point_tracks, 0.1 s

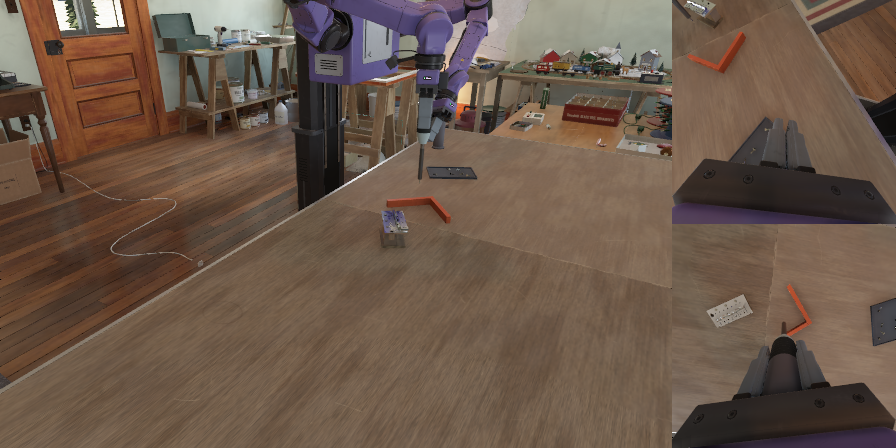R 213 -248 1115, 0 89 45, 22 -44 87, 34. L 296 -278 1478, -40 91 -8, -44 -12 89, 6. Base. Camera 524, 0 -89 -45
0: (427.9, 68.1, 1.061)
1: (423.0, 122.9, 1.091)
2: (424.1, 117.4, 1.138)
10: (442.2, 102.3, 1.488)
11: (425.2, 136.0, 1.490)
12: (430.3, 135.7, 1.467)
base: (0.000, 0.000, 0.000)

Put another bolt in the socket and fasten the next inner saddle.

0: (422.6, 72.5, 1.036)
1: (418.2, 126.7, 1.080)
2: (418.7, 124.5, 1.098)
10: (449.8, 104.4, 1.474)
11: (433.8, 140.0, 1.495)
12: (438.4, 140.1, 1.468)
